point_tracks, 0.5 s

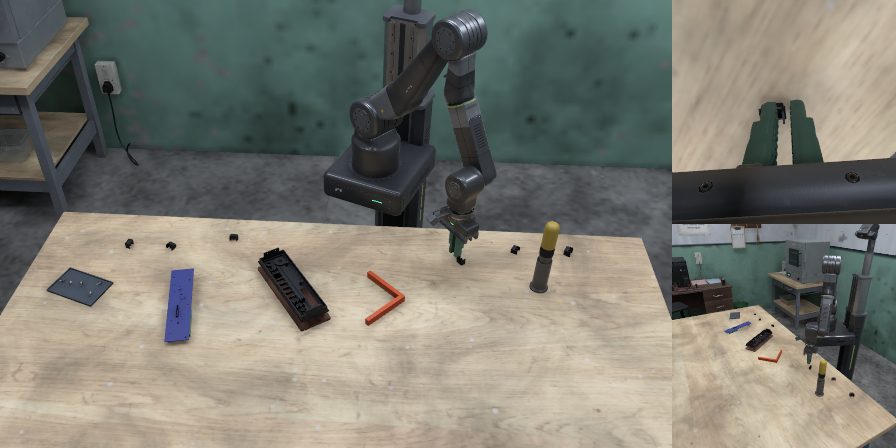R 327 72 1947, 1 76 64, -53 -54 65, 10. Base. Camera 1344, -2 -77 -64
0: (458.6, 215.3, 1.869)
1: (457.8, 252.2, 1.937)
2: (450.9, 246.1, 1.956)
base: (0.000, 0.000, 0.000)

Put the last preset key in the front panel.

0: (459.4, 216.3, 1.874)
1: (458.7, 253.2, 1.941)
2: (451.7, 247.1, 1.961)
